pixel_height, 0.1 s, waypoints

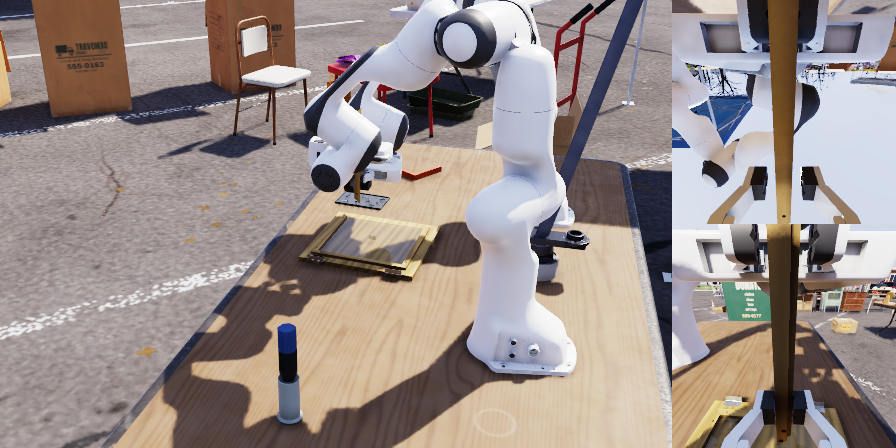R 57 701 1770, -29 0 -96, -96 0 29, 14. L 50 595 1751, 27 3 96, -96 -1 27, 28. Camera 901, 0 43 91, 100 0 0

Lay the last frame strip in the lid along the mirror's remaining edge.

R357177200500500500498 L356140306500500500482
